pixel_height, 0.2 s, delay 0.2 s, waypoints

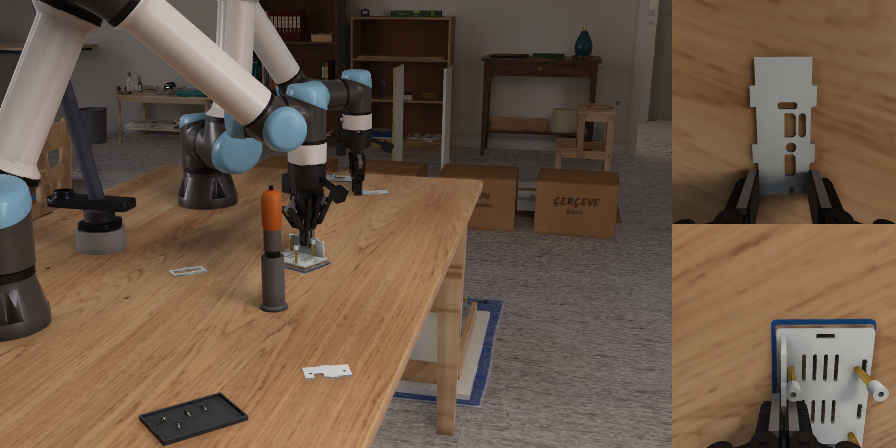R -59 474 1632, -1 100 1, -65 0 -76, 2. L 54 499 2193, 1 100 1, 12 1 -99, 33. Camera 524, 0 27 96, 100 0 0

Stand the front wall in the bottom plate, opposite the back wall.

R306236047500498500505 L356184023500499500491
